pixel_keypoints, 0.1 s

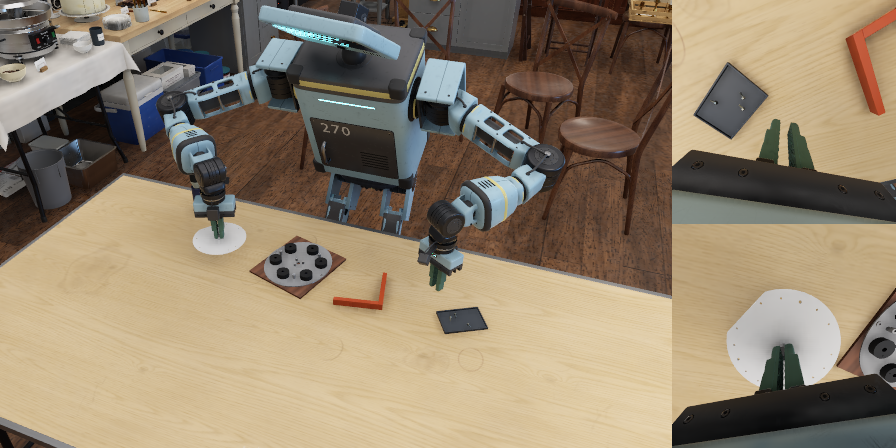R -340 28 1712, 0 81 58, 100 -2 2, 5. L 264 156 1541, -1 81 58, -60 -47 65, 13. Base. Camera 1090, 0 -81 -58

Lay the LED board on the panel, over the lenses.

R394465494396516495401517494 L621542487611593485620600490
